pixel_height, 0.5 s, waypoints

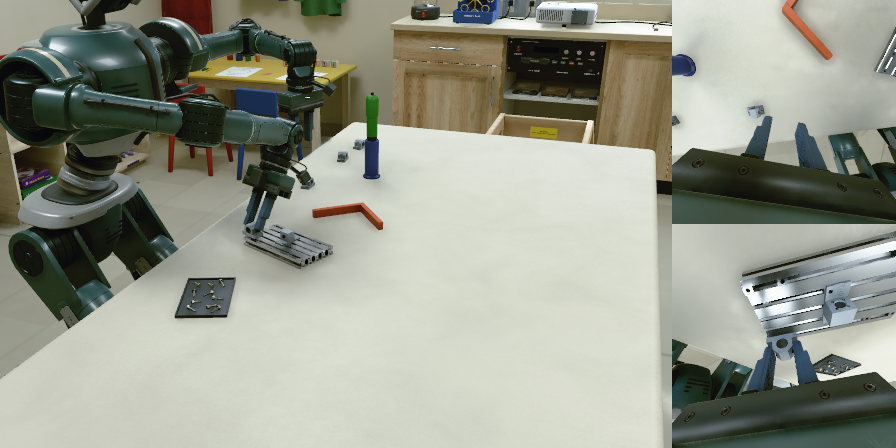R -186 627 1473, -34 87 -36, 73 0 -68, 25. L -91 520 1761, 0 100 0, -69 0 -72, 33. Base. Camera 682, 0 39 92, 100 1 0

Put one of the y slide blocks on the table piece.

R253225046500500500475 L301137162500500500500
